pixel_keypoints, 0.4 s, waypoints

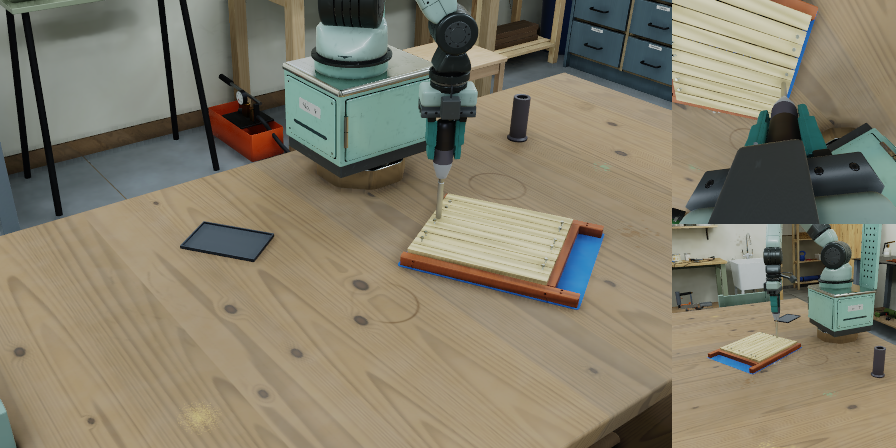R 194 -133 1443, 0 86 51, -100 1 -2, 36. Camera 778, 0 -87 -50

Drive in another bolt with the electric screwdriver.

R608287490617383491591382491
